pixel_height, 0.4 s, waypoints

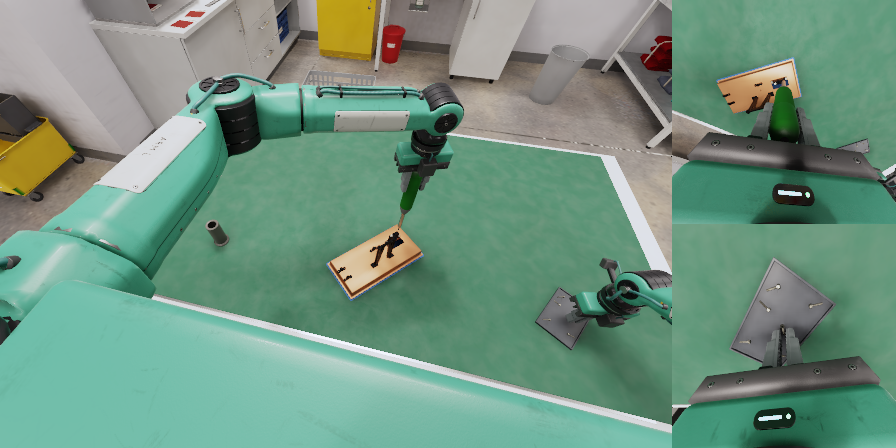R 634 749 218, 0 100 0, 100 0 -9, 8. L 188 506 469, 0 100 2, 99 0 11, 33. Base. Camera 773, 0 82 57, 100 0 0

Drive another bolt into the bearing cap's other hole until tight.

R573318018500500500501 L412184269500500500490
